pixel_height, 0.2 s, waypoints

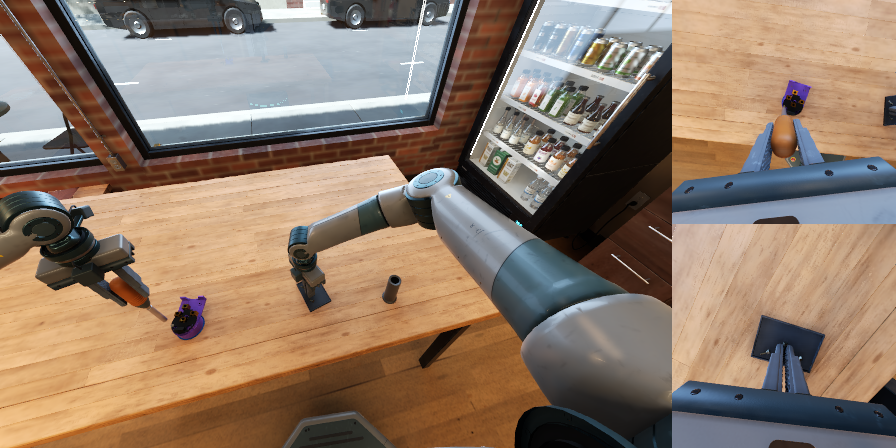R -85 762 409, 0 100 0, 62 0 -79, 5. L -472 538 279, 0 100 1, 87 0 49, 34. Base. Camera 777, 0 73 69, 100 0 0

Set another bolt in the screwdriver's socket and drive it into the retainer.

R309291015501500500502 L132294241500500500490 B500500500
